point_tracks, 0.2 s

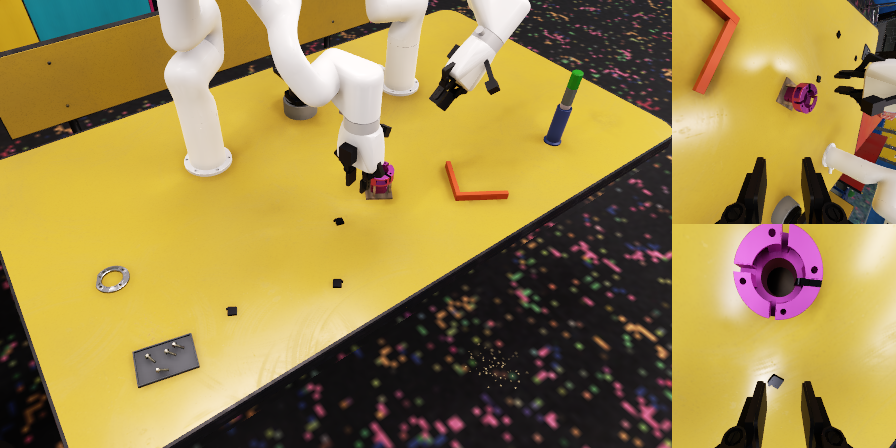R 50 -103 1203, -2 69 73, 79 45 -41, 31. L 264 -313 1297, -59 77 24, -57 -19 -80, 31. Camera 1674, 1 -69 -73
0: (359.7, 135.2, 1.116)
1: (348.1, 173.1, 1.214)
2: (366.2, 182.4, 1.193)
10: (474.1, 54.6, 1.268)
11: (437.9, 91.9, 1.276)
12: (446.4, 99.9, 1.317)

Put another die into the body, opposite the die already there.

0: (350.0, 151.4, 1.127)
1: (342.8, 185.8, 1.229)
2: (354.6, 198.9, 1.199)
10: (474.1, 54.6, 1.268)
11: (437.8, 91.9, 1.276)
12: (446.4, 99.8, 1.317)
